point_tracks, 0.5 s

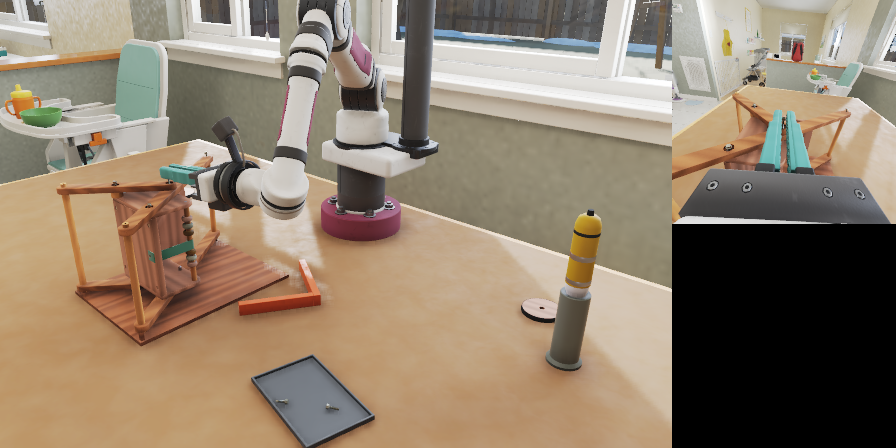R -257 -82 911, -78 -17 61, 63 -31 71, 6. Camera 1261, 0 -92 -40
0: (221.1, 180.0, 0.838)
1: (163.8, 172.8, 0.902)
2: (177.7, 168.6, 0.920)

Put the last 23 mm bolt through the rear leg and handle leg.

0: (221.3, 180.9, 0.839)
1: (165.6, 173.2, 0.905)
2: (176.2, 170.0, 0.919)
